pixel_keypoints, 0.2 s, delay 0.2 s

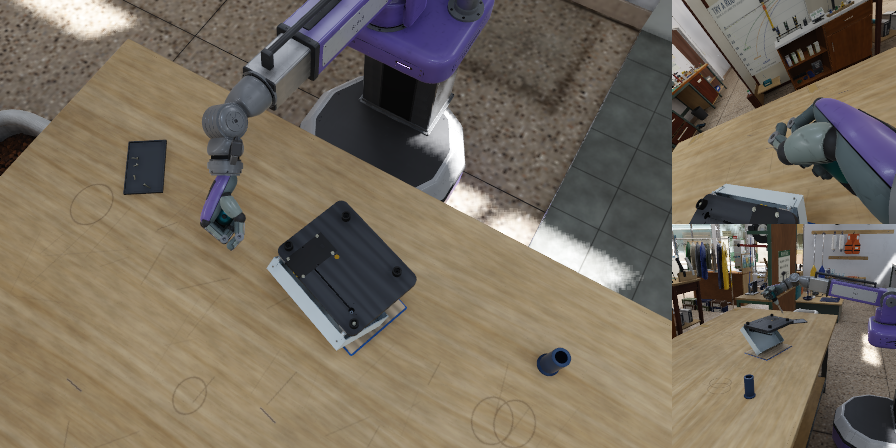R -172 39 1109, 59 79 17, -79 61 -10, 0, tips 34 66 101, 18 32 74, 6 29 74, -8 26 68, -19 27 69. Base. Camera 1300, -2 -39 -92

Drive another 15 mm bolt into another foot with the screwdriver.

R402462448451533446444544443t498502499i500499499m500500500r499499497l502500482 B500500500
